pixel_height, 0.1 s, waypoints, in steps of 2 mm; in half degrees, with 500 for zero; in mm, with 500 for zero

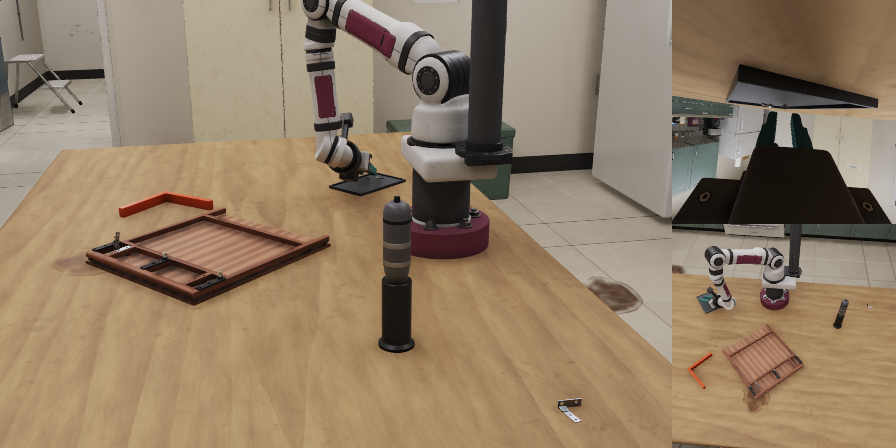R 59 468 1719, 31 41 86, -94 0 34, 18. Camera 1254, -1 33 95, 100 2 0

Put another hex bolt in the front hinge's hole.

R367172390500499500492
